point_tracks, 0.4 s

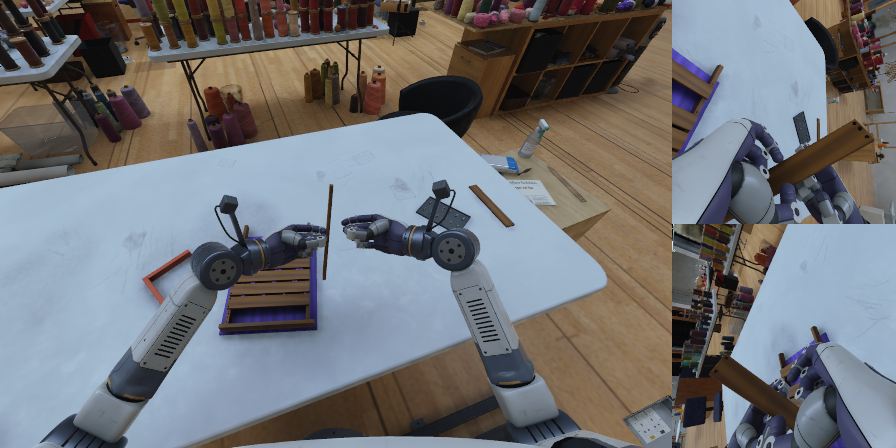R 9 6 578, -100 2 -4, -4 -25 97, 26, tips 16 18 106, 16 75 107, 6 44 74, -10 40 66, -21 39 60. L -14 23 584, 100 -4 3, 4 24 -97, 14, tips 17 -27 107, 18 -68 107, 6 -45 62, -10 -43 56, -22 -41 51. Base. Head -3 49. Camera 683, 0 -65 -76
0: (397.3, 224.7, 0.583)
1: (340.0, 228.9, 0.556)
2: (338.7, 223.1, 0.601)
3: (0.016, 0.018, 0.106)
4: (0.016, 0.075, 0.107)
5: (0.006, 0.044, 0.074)
6: (-0.010, 0.040, 0.066)
7: (-0.021, 0.039, 0.060)
10: (270.1, 236.5, 0.581)
11: (328.5, 236.6, 0.567)
12: (328.3, 232.0, 0.601)
13: (0.017, -0.027, 0.107)
14: (0.018, -0.068, 0.107)
15: (0.006, -0.045, 0.062)
16: (-0.010, -0.043, 0.056)
17: (-0.022, -0.041, 0.051)
base: (0.000, 0.000, 0.000)
head: (-0.047, 0.862)

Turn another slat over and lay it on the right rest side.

0: (382.8, 230.6, 0.589)
1: (325.6, 228.8, 0.559)
2: (325.5, 222.9, 0.603)
3: (0.016, 0.019, 0.106)
4: (0.017, 0.075, 0.107)
5: (0.006, 0.043, 0.074)
7: (-0.021, 0.039, 0.059)
10: (270.0, 236.5, 0.581)
11: (328.3, 235.6, 0.574)
12: (328.2, 232.9, 0.594)
13: (0.018, -0.035, 0.103)
14: (0.019, -0.059, 0.103)
16: (-0.010, -0.042, 0.056)
17: (-0.021, -0.041, 0.051)
